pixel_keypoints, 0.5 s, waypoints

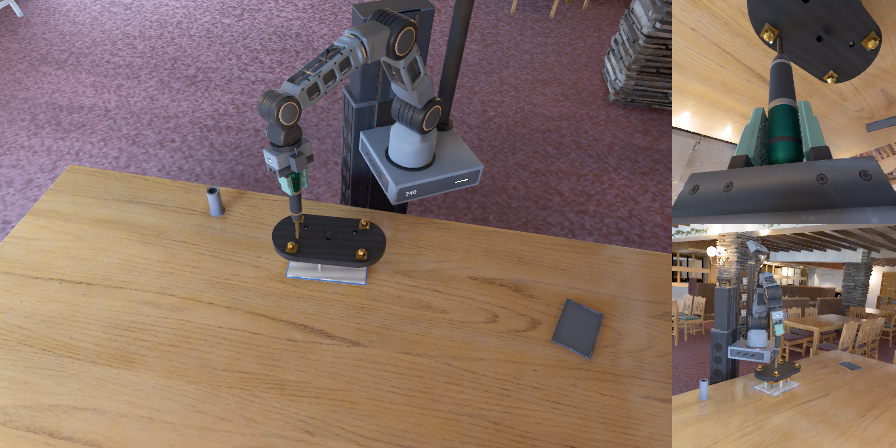R -96 -92 1127, 12 78 61, 78 -45 43, 30. Base. Camera 1088, 1 -68 -73

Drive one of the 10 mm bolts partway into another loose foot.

R490382483499450495502442488 B500500500
